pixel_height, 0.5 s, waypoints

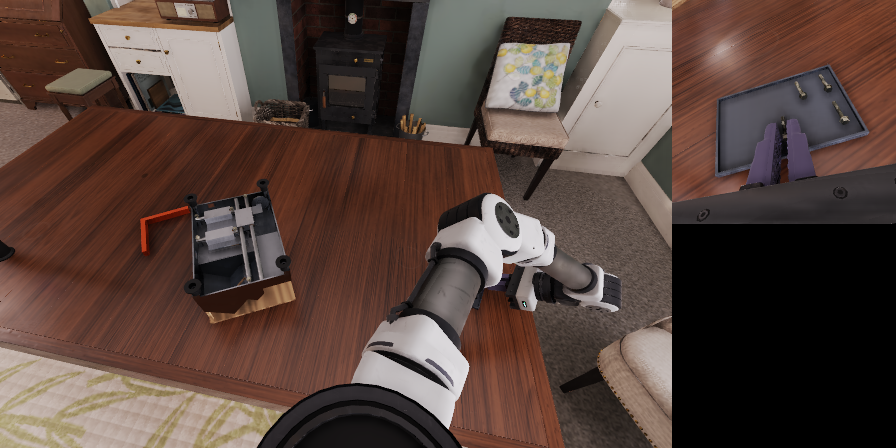R 360 666 411, -67 57 47, 57 0 82, 8. Base. Head 11 48. Camera 685, 0 74 67, 100 0 0

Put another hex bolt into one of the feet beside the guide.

R415251089489467476492 B500500500
